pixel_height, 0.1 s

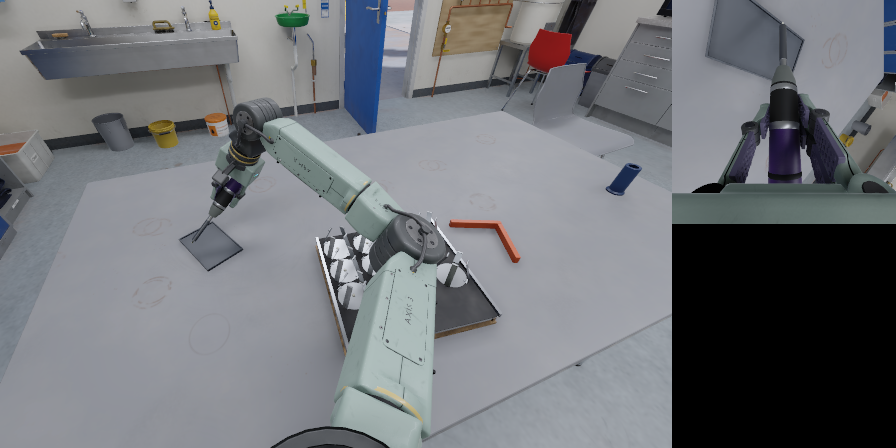R -268 434 584, -50 85 16, -80 -52 30, 32. Base. Camera 542, 0 67 74, 100 0 0

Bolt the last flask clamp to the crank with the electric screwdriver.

R231196115496516492488
